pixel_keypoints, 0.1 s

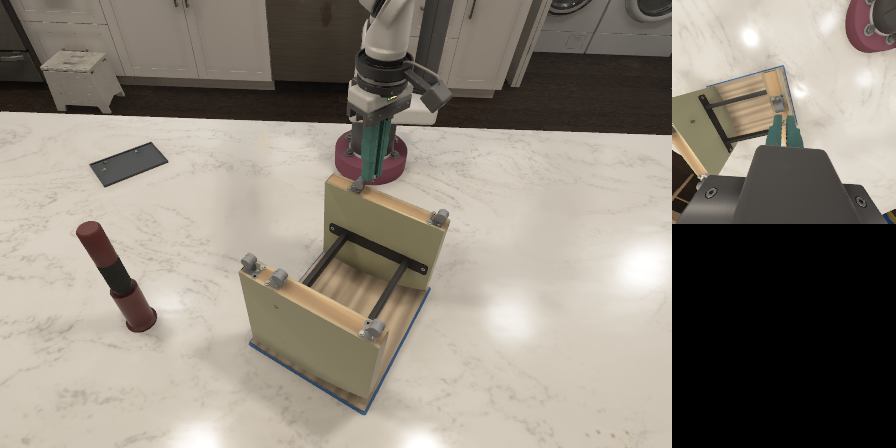R 54 -81 612, -3 70 72, 77 -45 46, 6. Camera 610, 4 -69 -72

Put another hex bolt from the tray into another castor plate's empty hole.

R528301523516411525527406517
